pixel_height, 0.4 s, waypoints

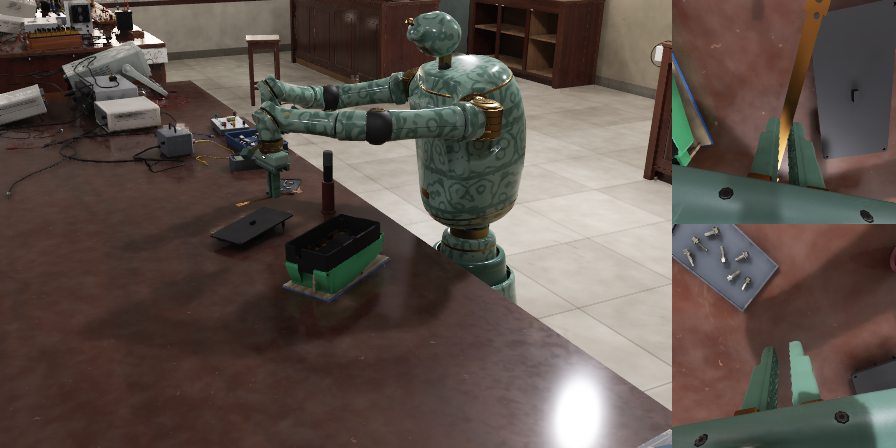R -206 686 2302, 1 100 -1, 72 -1 -69, 13. L -174 683 1926, 3 100 2, -53 0 84, 10. Base. Camera 843, 0 37 93, 100 1 0

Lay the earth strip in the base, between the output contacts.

R273153157 L310204162498471501490
